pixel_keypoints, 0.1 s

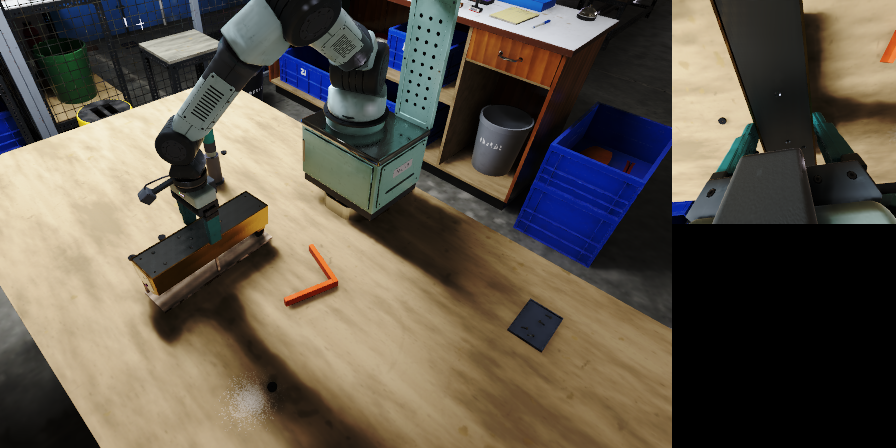R -294 7 940, -4 72 69, 76 47 -45, 79. Camera 790, 4 -73 -68

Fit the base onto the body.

R355439501353490499379519503
